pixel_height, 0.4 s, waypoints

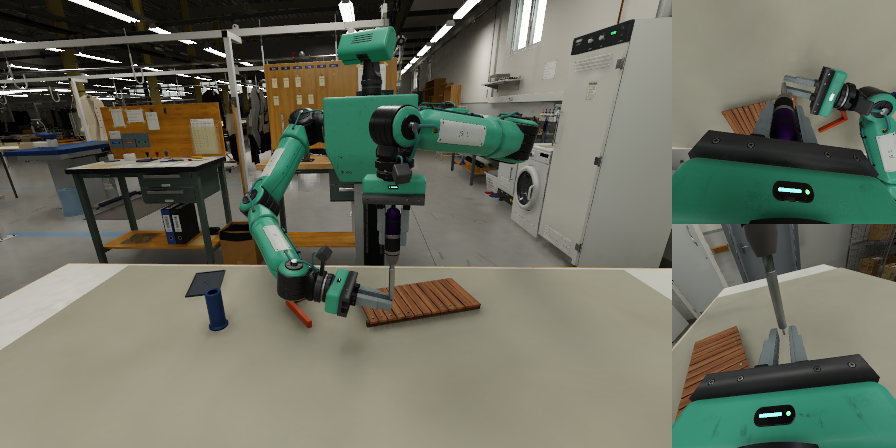R 92 389 595, 96 16 -22, -22 0 -97, 15. L 102 242 590, 0 100 0, -98 0 22, 29. Base. Camera 515, -1 33 94, 100 4 0

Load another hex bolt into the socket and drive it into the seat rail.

R383300127500500500501 L392236273500500500471 B500500500
